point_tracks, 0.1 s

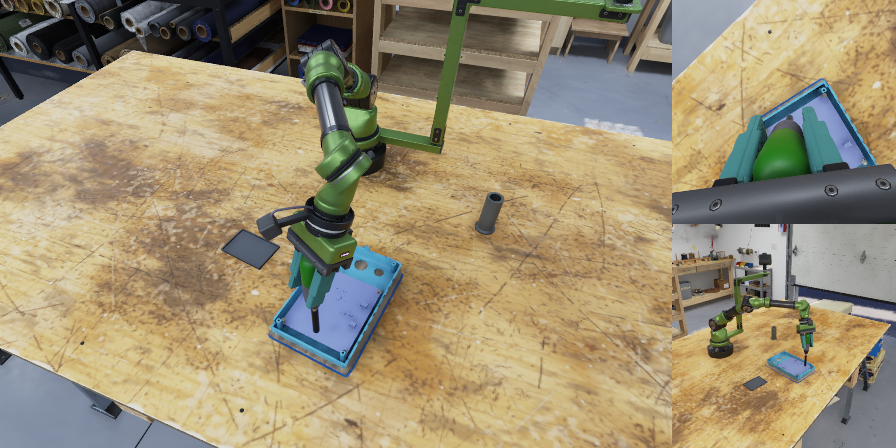R -46 102 632, -25 81 53, -63 -55 55, 37. Camera 1481, -2 -70 -72
0: (324.0, 226.2, 0.569)
1: (316.5, 300.2, 0.617)
2: (295.1, 276.7, 0.648)

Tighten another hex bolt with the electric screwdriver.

0: (299.0, 215.9, 0.582)
1: (292.2, 287.1, 0.633)
2: (275.6, 268.4, 0.659)
